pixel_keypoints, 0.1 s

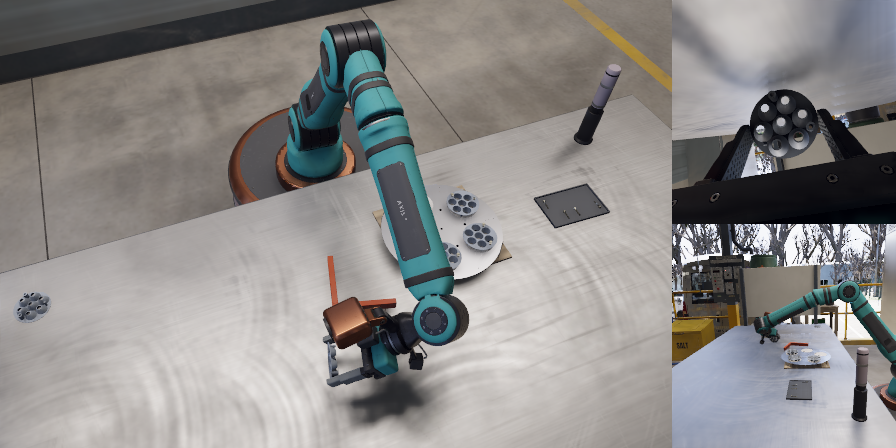R -7 254 1076, -84 40 37, 10 78 -62, 74. Base. Camera 1046, 0 -63 -78

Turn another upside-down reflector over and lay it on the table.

R553681510492676501497742504 B500500500
